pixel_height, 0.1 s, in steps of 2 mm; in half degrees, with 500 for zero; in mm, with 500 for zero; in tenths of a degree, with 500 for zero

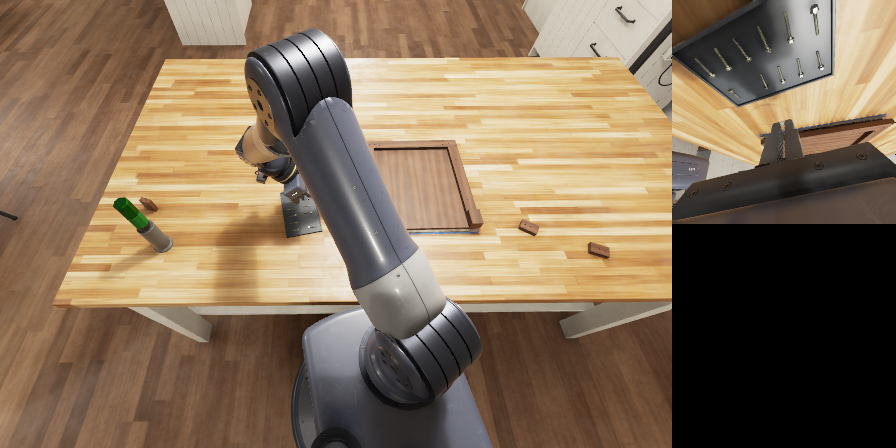R -36 661 477, 59 81 0, -9 7 99, 6. Base. Camera 1480, 0 86 51, 100 0 0

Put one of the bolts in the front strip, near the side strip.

R333185413496522526494 B500500500
